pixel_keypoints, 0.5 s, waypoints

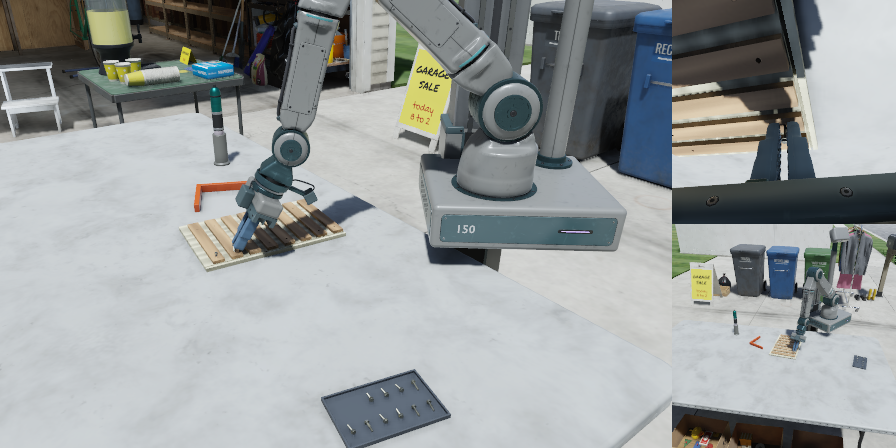R -193 35 1099, -48 82 31, 34 50 -79, 6. Base. Camera 556, 0 -90 -44

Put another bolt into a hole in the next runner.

R430452502402522500405530504 B500500500
